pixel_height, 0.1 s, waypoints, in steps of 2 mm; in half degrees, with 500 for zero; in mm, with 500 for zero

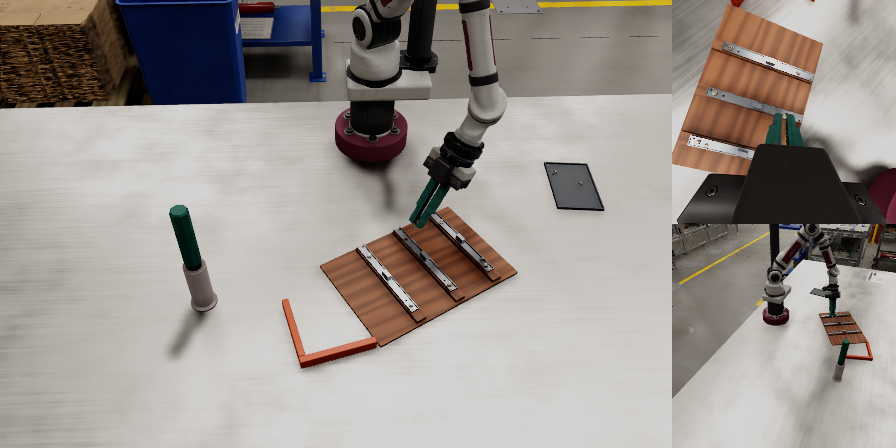R 153 757 746, -40 89 -21, -67 -13 73, 6. Camera 1591, 0 72 70, 100 0 0

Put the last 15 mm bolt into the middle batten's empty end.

R411222409494520494494
